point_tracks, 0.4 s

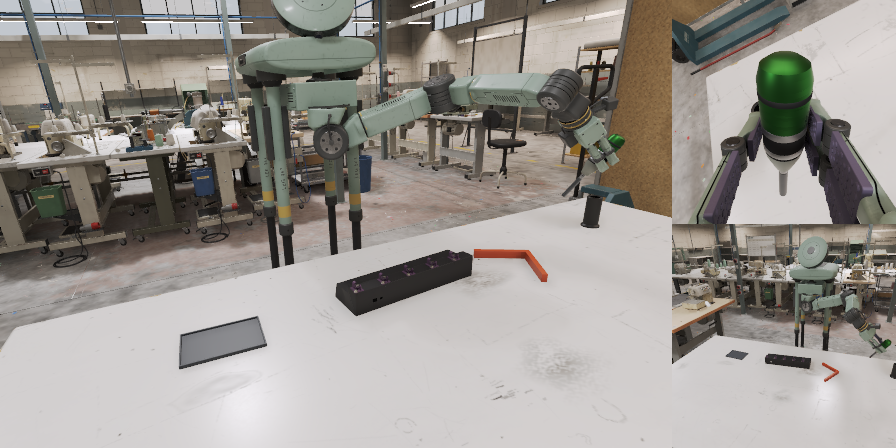R 665 -168 952, 71 51 49, 11 60 -79, 37. Base. Camera 429, -6 -94 -34
0: (580.7, 126.0, 0.894)
1: (592.1, 151.2, 0.975)
2: (607.0, 161.7, 0.930)
base: (0.000, 0.000, 0.000)

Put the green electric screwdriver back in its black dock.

0: (585.4, 126.5, 0.931)
1: (594.3, 142.3, 1.019)
2: (609.7, 146.4, 0.988)
